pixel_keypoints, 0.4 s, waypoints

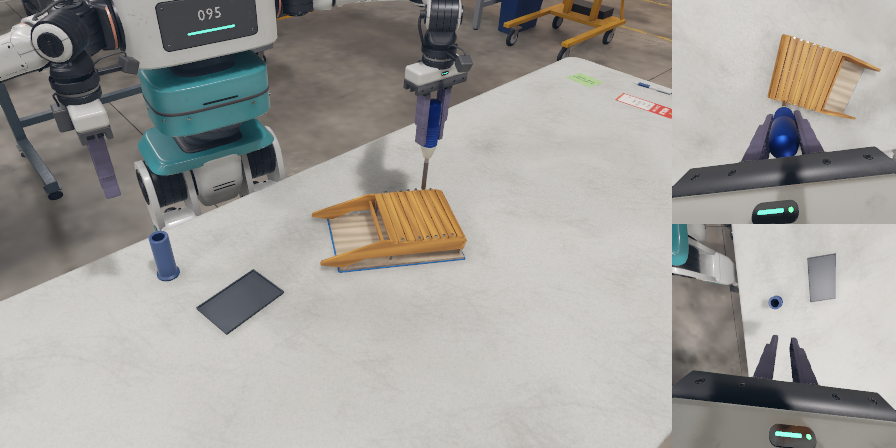R -390 -66 933, 0 78 63, 51 54 -67, 22. L 203 -192 1180, 1 78 63, -85 34 -41, 37. Base. Camera 809, 0 -77 -63

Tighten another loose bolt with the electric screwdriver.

R254349501 L597290500583371502600362498 B500500500
